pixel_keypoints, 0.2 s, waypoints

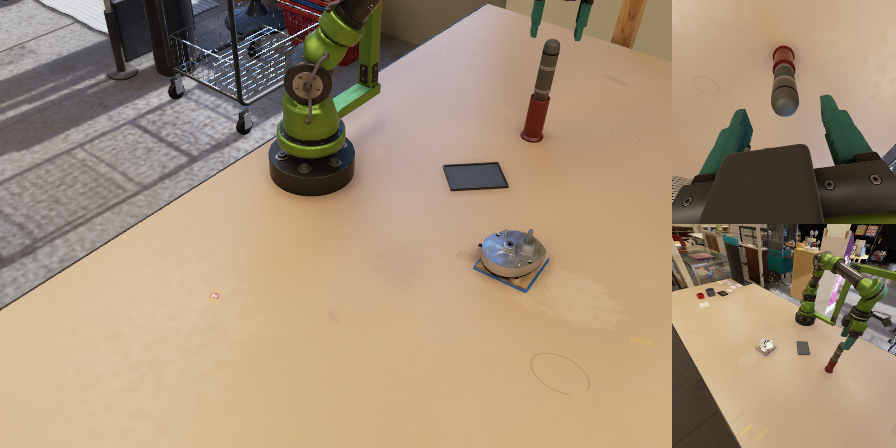R 419 -368 1318, 0 75 66, -99 -12 13, 70. Camera 841, 0 -75 -66

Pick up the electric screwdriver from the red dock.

R732131502736216503698212501
